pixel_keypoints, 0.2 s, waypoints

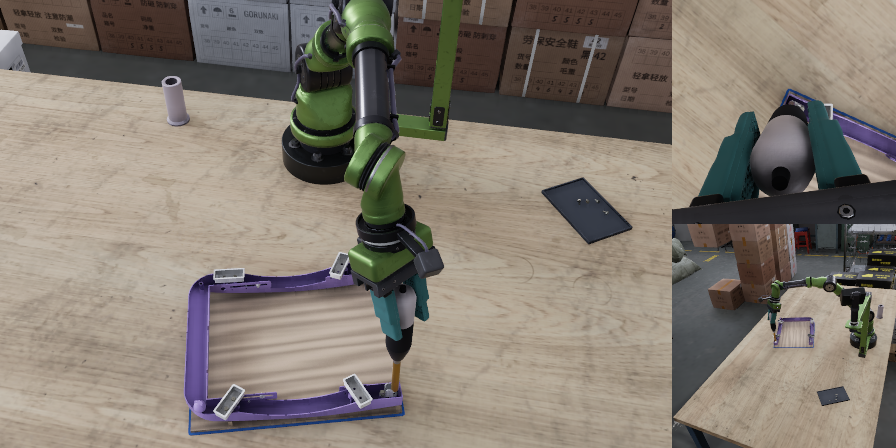R 87 119 929, 20 83 51, -77 46 -45, 36. Camera 961, 0 -70 -71

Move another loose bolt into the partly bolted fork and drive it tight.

R552523501573634492562645510
